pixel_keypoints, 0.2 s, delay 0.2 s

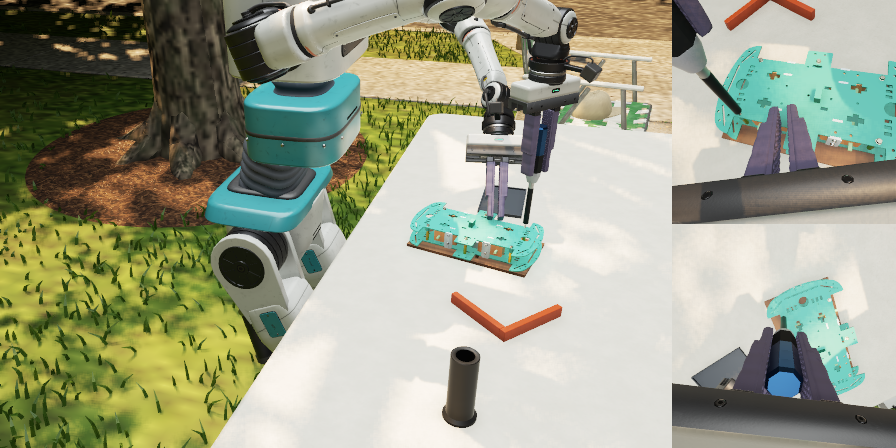R 377 -109 1215, 2 89 46, -87 24 -44, 28. L 323 -22 1300, -10 95 -29, -99 -6 16, 9. Base. Camera 658, -1 -88 -47

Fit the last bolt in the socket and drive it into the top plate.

R705321501704409499689416502 L659403501648484502666485501
